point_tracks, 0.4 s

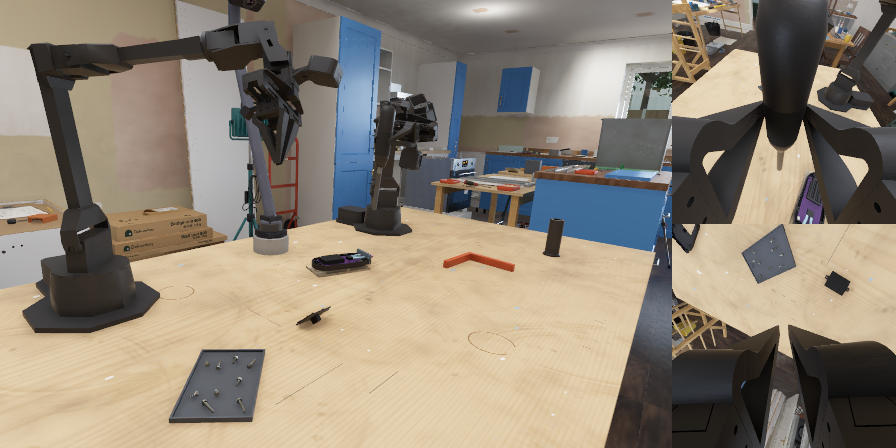R -88 -105 603, 11 98 -19, 27 15 95, 8. L 102 -175 821, -60 47 -65, -80 -25 55, 32. Camera 337, 4 -97 -23
0: (272.1, 84.9, 0.626)
1: (274.7, 152.3, 0.590)
2: (282.1, 158.0, 0.616)
10: (410.1, 123.2, 0.899)
11: (372.9, 138.7, 0.835)
12: (394.2, 142.0, 0.807)

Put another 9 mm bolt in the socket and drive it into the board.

0: (271.3, 100.5, 0.572)
1: (263.2, 178.6, 0.547)
2: (279.5, 181.7, 0.567)
10: (410.1, 123.2, 0.899)
11: (373.8, 138.8, 0.834)
12: (393.1, 141.9, 0.808)
